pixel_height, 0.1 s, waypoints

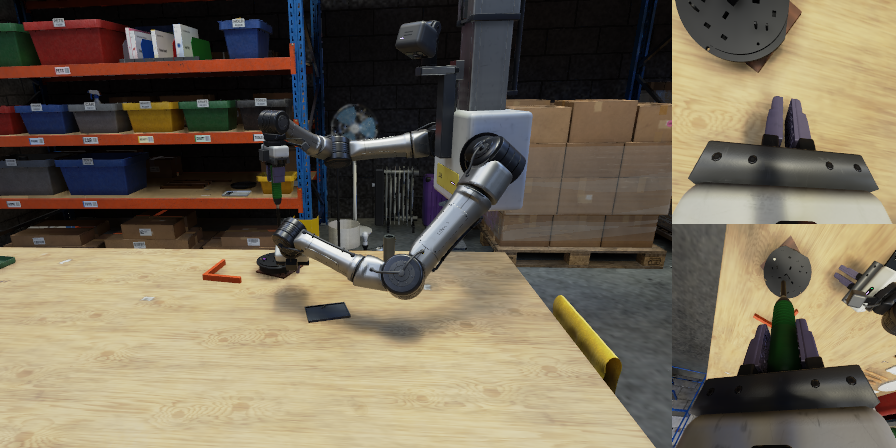R -199 269 1332, -3 100 -1, 56 1 -83, 30. L -139 514 1189, -2 80 60, 100 4 -1, 8. Base. Camera 583, -1 31 95, 100 3 0

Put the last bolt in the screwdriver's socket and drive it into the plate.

R278178318500500498470 L305277061457532506501 B500499500
